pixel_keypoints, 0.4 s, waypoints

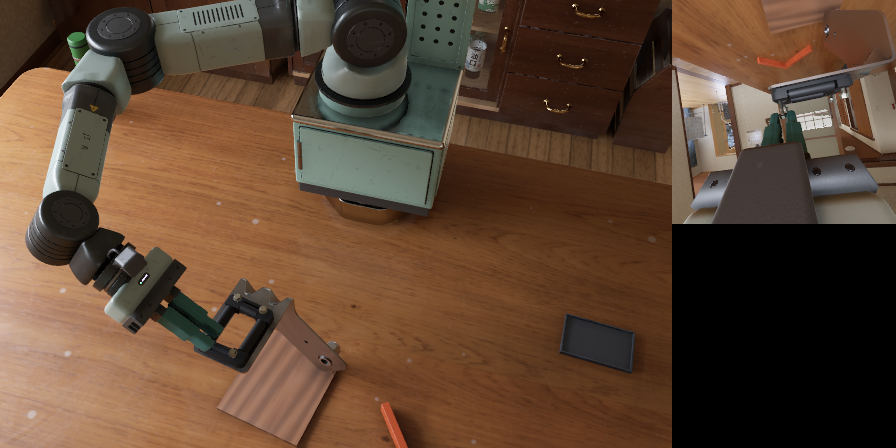R -165 143 891, 77 62 17, 44 -70 56, 11. Camera 1002, 1 -64 -77

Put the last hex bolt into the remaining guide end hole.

R288589530363670508371652501
